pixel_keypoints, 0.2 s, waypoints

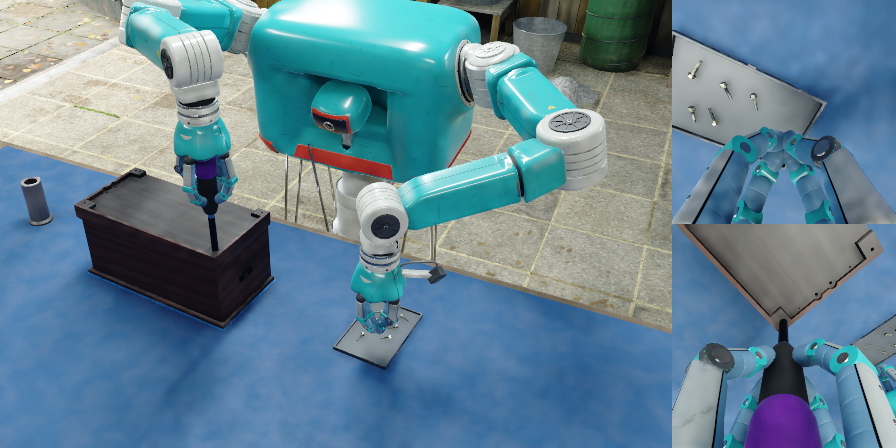R -193 -47 1091, 1 82 57, 90 24 -36, 22, tips 0 -18 122, 18 0 122, 0 17 123, -18 0 122. L 65 160 1148, 0 82 57, 65 43 -62, 0, tips 0 6 124, 6 0 124, 0 -5 123, -5 0 123. Base. Camera 837, 0 -83 -56

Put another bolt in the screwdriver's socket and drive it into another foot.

R364353503365455501380461506t500523485i467498476m501466475r534498475 L542560500544654500535644500t500483489i476500484m500521485r522500484 B500500500
